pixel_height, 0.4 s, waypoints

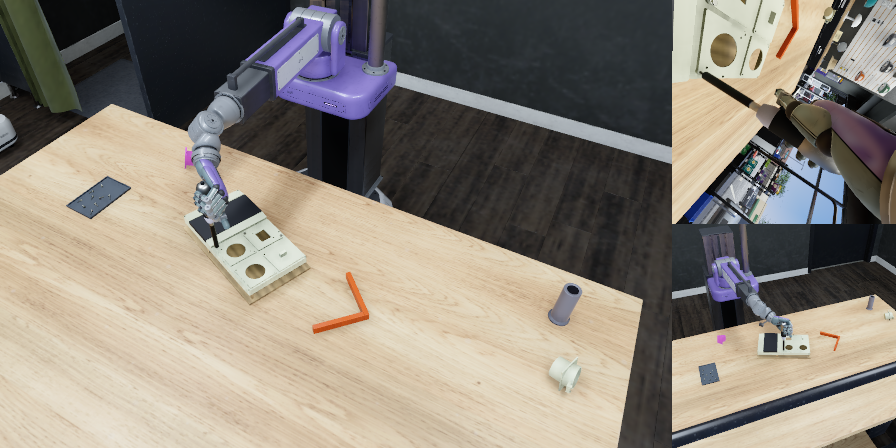R -304 832 836, -51 33 -79, 86 15 -49, 0, tips 66 95 79, 21 42 85, 5 34 79, -11 32 75, -27 36 70. Base. Camera 1021, 1 71 71, 100 -1 0

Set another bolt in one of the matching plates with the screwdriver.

R194220187500500500500t498500500i500498495m500499494r500500496l500500499 B500500500
